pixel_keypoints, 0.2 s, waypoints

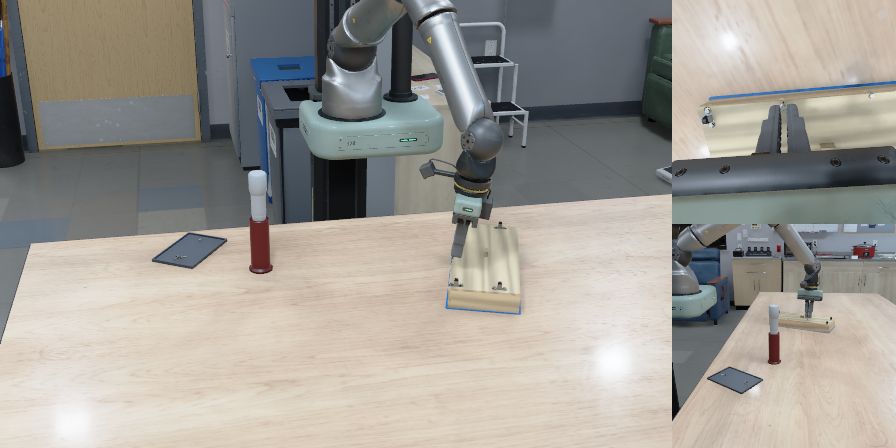R 233 48 1665, -14 90 41, 17 -39 90, 6. Base. Camera 771, 0 -92 -39

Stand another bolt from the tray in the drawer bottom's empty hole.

R632456502619544503620538500
